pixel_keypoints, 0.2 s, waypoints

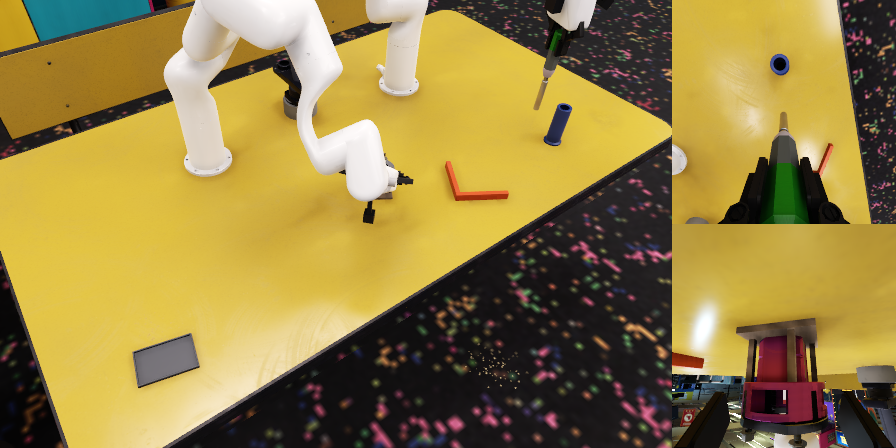R 103 -120 1276, 17 -15 97, -98 -17 15, 89. L 518 -424 1227, 1 68 73, 31 69 -65, 28. Camera 1674, 1 -69 -73

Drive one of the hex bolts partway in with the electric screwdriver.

R536430505555428507527422502 L717157488703237496699231482
